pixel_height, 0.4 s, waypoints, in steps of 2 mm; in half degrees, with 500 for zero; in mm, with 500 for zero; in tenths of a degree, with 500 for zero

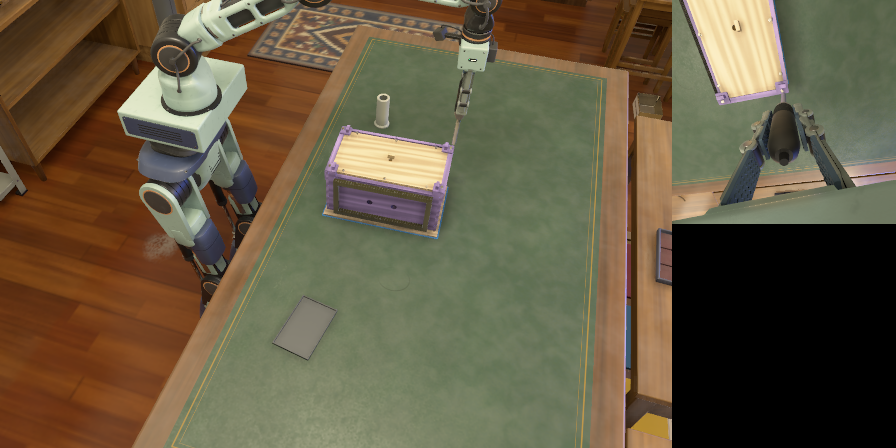R 305 919 1143, 0 100 0, 19 0 98, 30. Base. Camera 2000, 0 77 64, 100 1 0

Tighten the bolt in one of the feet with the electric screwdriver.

R460102539500500500471 B500500500
